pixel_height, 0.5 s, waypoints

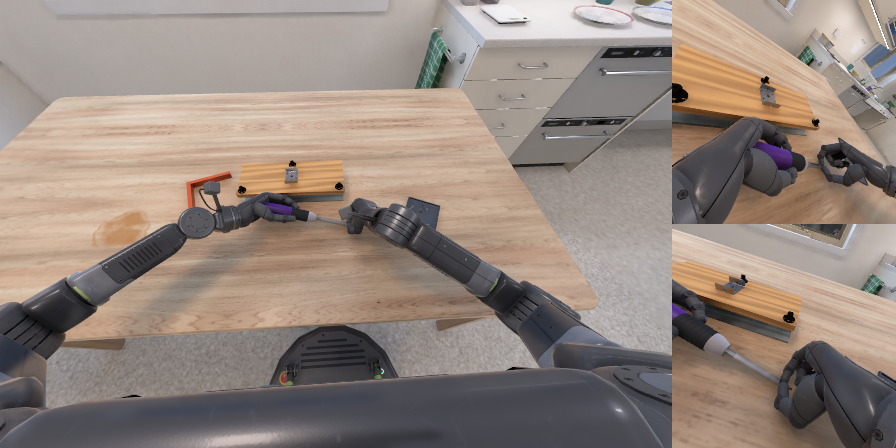R 40 555 343, -38 93 2, 3 -1 100, 0, tips 18 38 106, 20 51 108, 7 45 65, -10 42 58, -22 41 53. L -114 501 345, 94 33 -12, -4 -23 -97, 23, tips 16 -28 124, 23 -66 125, 6 -66 124, -10 -43 56, -22 -42 51. Base. Head -3 53. Camera 552, 1 85 53, 100 -1 0

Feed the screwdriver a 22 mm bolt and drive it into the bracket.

R347224000500498499500t501503499i501497498m500499501r500500500l500500500 L292212052505501500486t501479493i499510497m500509496r500500500l501500501 B500499500
